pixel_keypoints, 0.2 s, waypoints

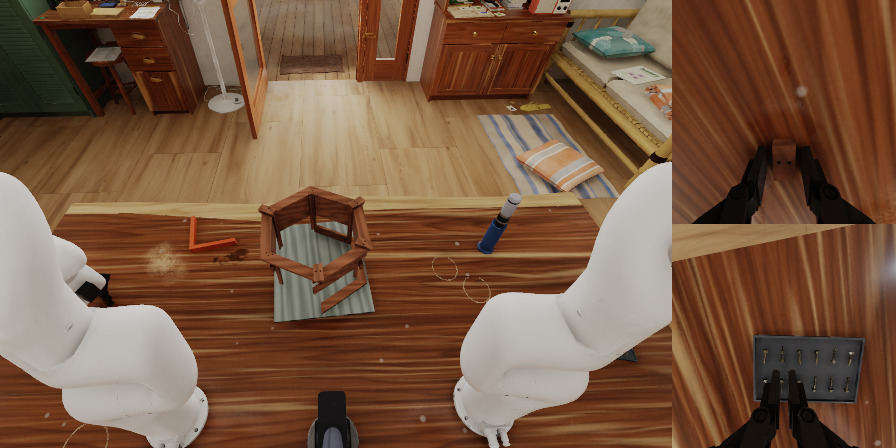R 682 199 795, 19 65 73, -15 76 -64, 8. L -610 208 839, 0 64 77, 34 -72 60, 36. Camera 804, 0 -64 -77

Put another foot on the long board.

R801581500774611503781630497 L234584500266615487259625513
